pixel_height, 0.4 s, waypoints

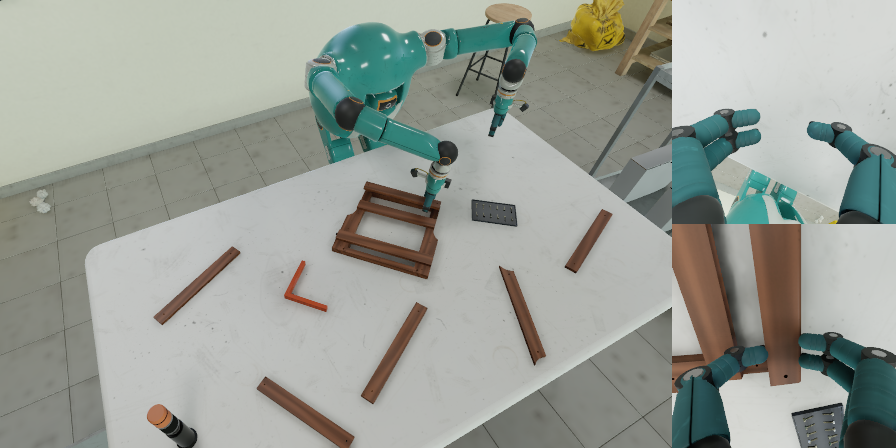R 298 1025 947, -5 100 8, 36 -6 93, 30, tips 0 -24 129, 12 22 131, -12 22 131. L 569 943 1232, 0 100 0, -47 0 -88, 46, tips 0 32 130, 12 -31 130, -12 -31 130. Base. Camera 1065, -1 77 64, 100 1 0

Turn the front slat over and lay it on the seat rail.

R426205025502500493485t500514493i500487493m500488496 L493129122t500500500i500500500m500500500
